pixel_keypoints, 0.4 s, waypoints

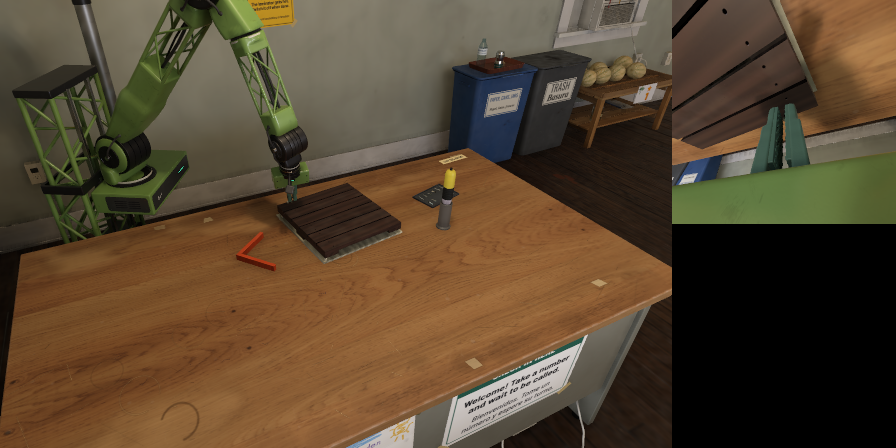R -146 -79 1559, -2 66 75, -95 22 -21, 6. Base. Camera 876, -1 -83 -56

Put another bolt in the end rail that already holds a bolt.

R454425502457464501453465503 B500500500
